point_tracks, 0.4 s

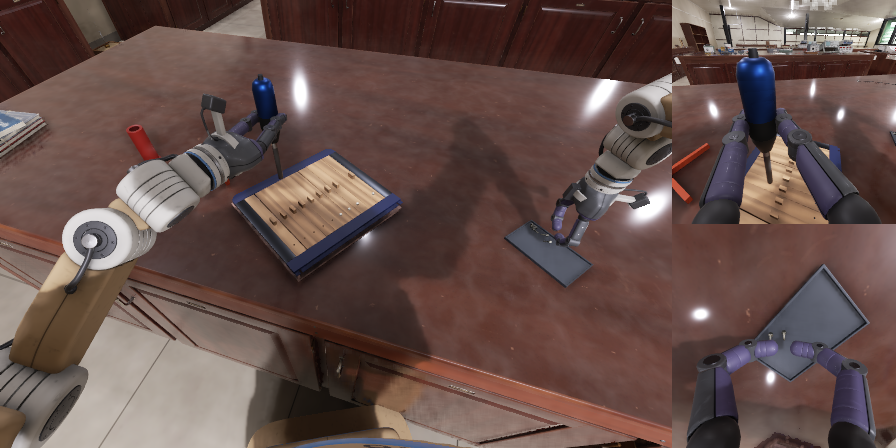R 476 23 648, -1 65 76, -30 73 -62, 12, tips 0 -14 130, 0 14 131. L -96 -176 510, 50 -60 62, 87 35 -36, 26, tips 0 -5 151, 0 -47 156. Base. Head -8 50. Camera 546, 0 -64 -77
0: (591.1, 193.7, 0.556)
1: (553.3, 228.1, 0.658)
2: (555.6, 239.2, 0.638)
3: (0.000, -0.014, 0.130)
4: (0.000, 0.014, 0.131)
10: (227.7, 152.3, 0.436)
11: (289.4, 123.1, 0.502)
12: (268.1, 117.1, 0.519)
13: (0.000, -0.005, 0.151)
14: (0.000, -0.047, 0.156)
base: (0.000, 0.000, 0.000)
head: (-0.139, 0.874)

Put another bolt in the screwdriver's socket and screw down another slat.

0: (588.4, 199.9, 0.566)
1: (551.7, 232.6, 0.668)
2: (554.0, 243.7, 0.649)
10: (227.6, 152.1, 0.436)
11: (285.8, 121.9, 0.505)
12: (271.3, 117.8, 0.516)
13: (0.001, -0.061, 0.101)
14: (0.000, 0.031, 0.136)
